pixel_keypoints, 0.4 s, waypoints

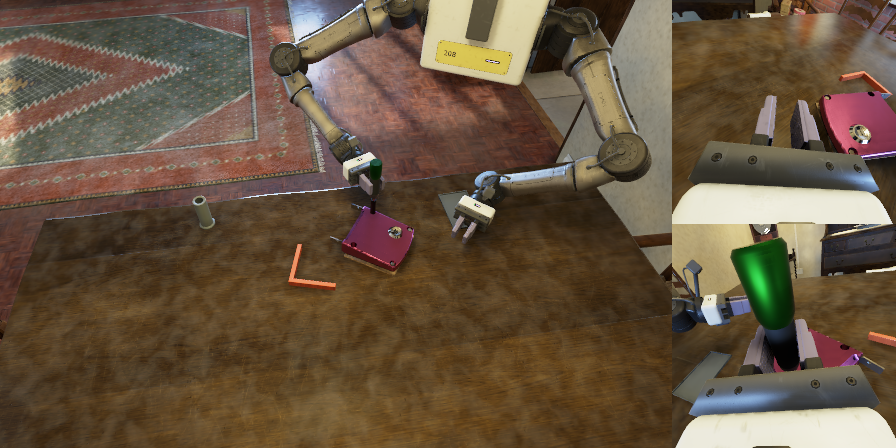R 110 -110 1276, 48 67 -56, -88 38 -30, 29. L 337 28 1223, -58 75 -33, -81 -45 38, 22. Base. Camera 1095, -1 -63 -77

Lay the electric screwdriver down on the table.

R516384472544418470532425472 L643466500 B500500500
